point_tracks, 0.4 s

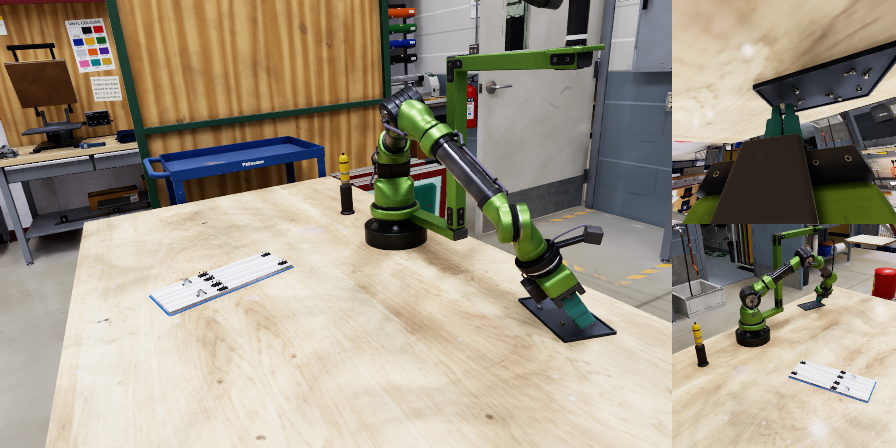R 417 158 781, 64 73 26, 1 -34 94, 6. Camera 473, -8 -94 -33
0: (543.6, 266.0, 0.751)
1: (584.2, 319.9, 0.769)
2: (576.6, 311.7, 0.794)

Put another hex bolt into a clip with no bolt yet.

0: (543.1, 270.4, 0.754)
1: (583.1, 323.5, 0.773)
2: (576.4, 316.2, 0.795)
